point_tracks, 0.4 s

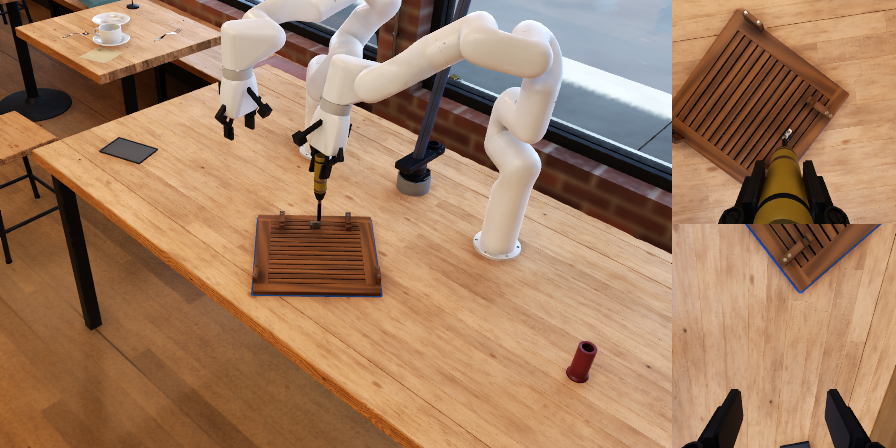R -256 -256 1824, -6 80 60, -61 45 -65, 70. L -38 -145 1733, -23 86 45, -64 -48 60, 33. Camera 1137, 6 -80 -60
0: (237.0, 84.6, 1.752)
1: (250.1, 120.2, 1.854)
2: (226.1, 132.4, 1.795)
10: (331.0, 120.9, 1.679)
11: (313.4, 160.8, 1.749)
12: (326.5, 169.8, 1.717)

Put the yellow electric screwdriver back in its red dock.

0: (237.0, 84.6, 1.752)
1: (250.2, 120.2, 1.854)
2: (226.2, 132.4, 1.795)
10: (340.5, 115.5, 1.643)
11: (325.8, 159.2, 1.702)
12: (332.2, 162.5, 1.693)
